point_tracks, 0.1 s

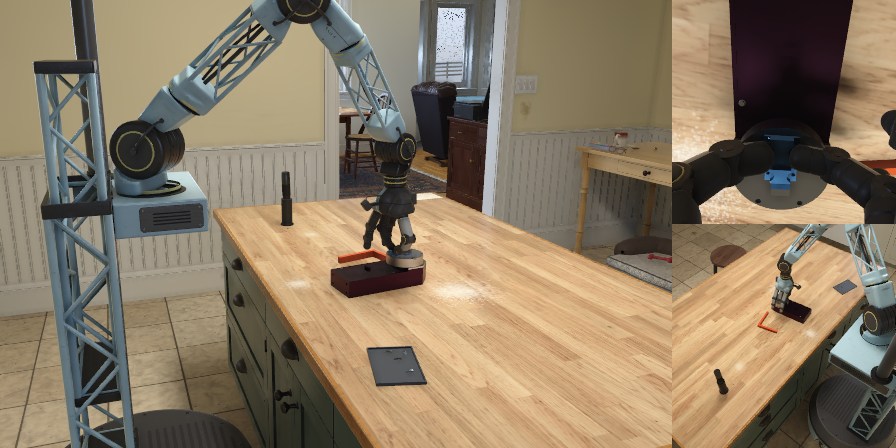R 157 71 1679, 2 96 27, -45 -23 86, 12, tips 0 -20 159, 30 94 176, 0 15 161, -30 95 176. Camera 1362, 0 -96 -26
0: (393.9, 206.0, 1.647)
1: (396.7, 251.0, 1.666)
2: (390.3, 247.8, 1.693)
3: (0.000, -0.020, 0.159)
4: (0.030, 0.094, 0.176)
5: (0.000, 0.015, 0.161)
6: (-0.030, 0.095, 0.176)

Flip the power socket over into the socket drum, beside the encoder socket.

0: (394.8, 207.0, 1.649)
1: (395.7, 251.4, 1.672)
2: (391.8, 249.4, 1.689)
3: (0.000, -0.016, 0.156)
5: (0.000, 0.007, 0.157)
6: (-0.030, 0.094, 0.176)
